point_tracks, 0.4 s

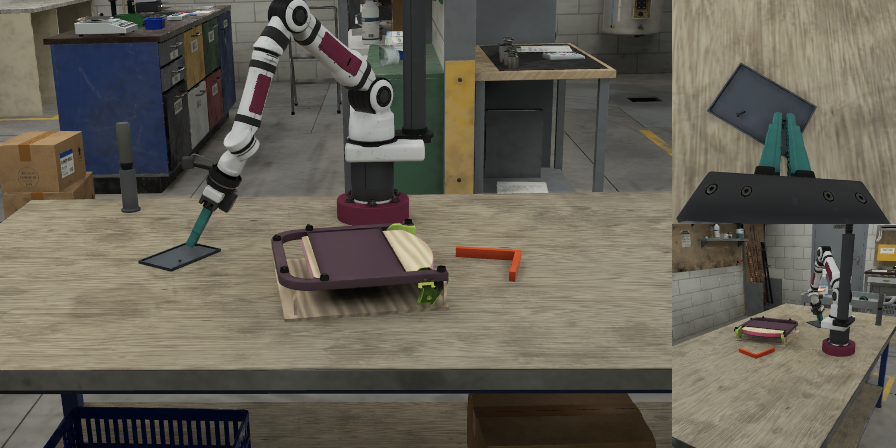R -304 34 1977, -46 82 35, 18 -30 94, 6. Camera 635, -3 -96 -29
0: (215.5, 192.2, 1.935)
1: (190.0, 240.8, 1.965)
2: (194.0, 237.0, 1.989)

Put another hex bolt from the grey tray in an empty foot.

0: (214.9, 195.7, 1.931)
1: (190.0, 243.4, 1.967)
2: (194.5, 240.0, 1.988)
